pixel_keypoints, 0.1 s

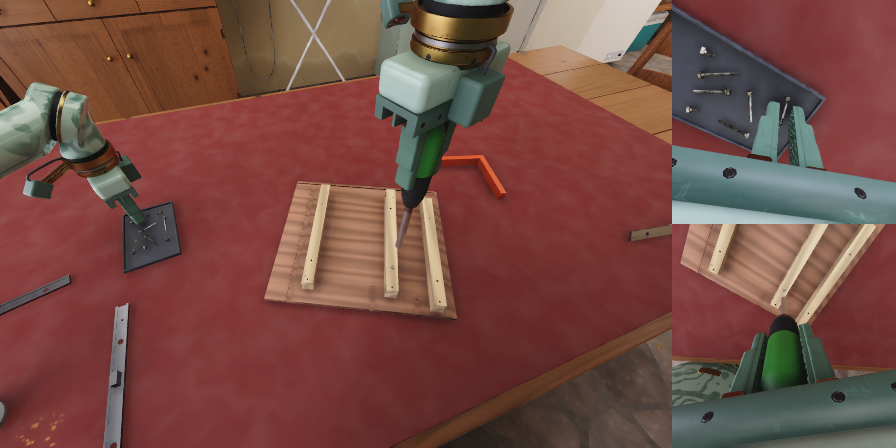R 93 -61 324, 1 65 76, 79 -47 39, 30. L -396 -19 576, 0 65 76, -69 -55 47, 11. Base. Head -8 50. Camera 1210, 0 -64 -77

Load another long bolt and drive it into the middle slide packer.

R612241497568428504593407492 L267417509300481508305494508 B500500500 E501500
